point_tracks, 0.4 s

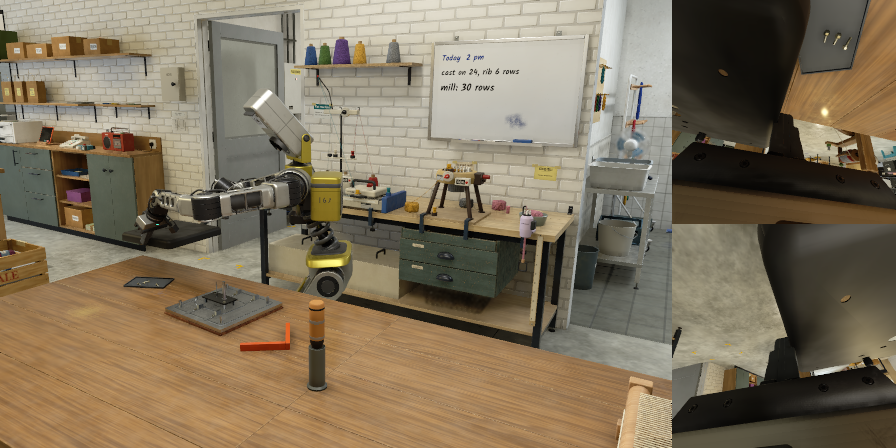R -543 5 2192, -51 72 48, -53 18 -83, 0. L -697 60 1955, -48 71 51, -54 22 -81, 0. Base. Camera 666, 0 -97 -24
0: (213.7, 202.7, 2.134)
1: (203.7, 223.8, 2.200)
2: (200.1, 224.7, 2.183)
10: (153.7, 215.9, 1.894)
11: (141.2, 240.2, 1.947)
12: (145.8, 238.9, 1.963)
base: (0.000, 0.000, 0.000)

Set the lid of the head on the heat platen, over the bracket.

0: (212.6, 202.4, 2.124)
1: (201.6, 223.8, 2.186)
2: (198.0, 224.6, 2.169)
10: (155.8, 215.3, 1.896)
11: (144.1, 239.3, 1.953)
12: (148.8, 237.8, 1.969)
base: (-0.003, 0.000, -0.027)
